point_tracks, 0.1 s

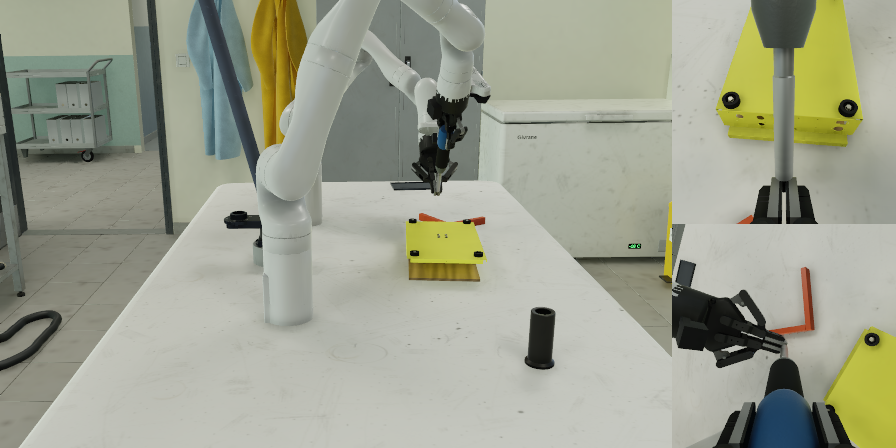R 267 -213 1679, 1 63 78, 36 72 -59, 37. L 268 -101 1854, 1 88 -48, -100 1 1, 3. Camera 1303, -1 -96 -28
0: (451.2, 96.6, 1.585)
1: (440.2, 127.1, 1.695)
2: (450.8, 142.4, 1.662)
10: (432.0, 148.2, 1.912)
11: (431.1, 185.3, 1.854)
12: (439.6, 185.2, 1.854)

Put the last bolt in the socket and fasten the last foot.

0: (451.2, 96.9, 1.586)
1: (443.4, 132.1, 1.686)
2: (447.1, 137.5, 1.674)
10: (432.2, 148.4, 1.912)
11: (428.6, 185.4, 1.853)
12: (442.4, 185.2, 1.853)
